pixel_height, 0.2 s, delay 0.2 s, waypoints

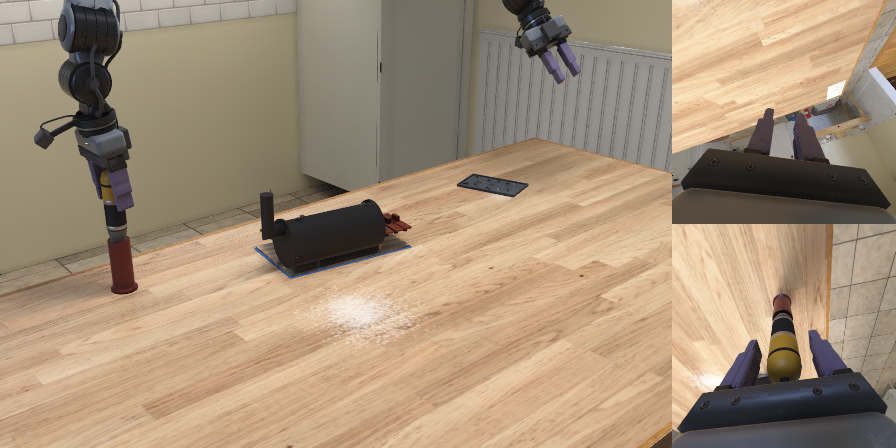R -388 469 1282, 10 99 8, -64 0 77, 67. L 512 357 1750, 45 77 -46, 89 -36 28, 30. Base. Camera 647, 0 38 93, 100 1 0

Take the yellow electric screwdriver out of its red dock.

R114195179500499500446 B500500500
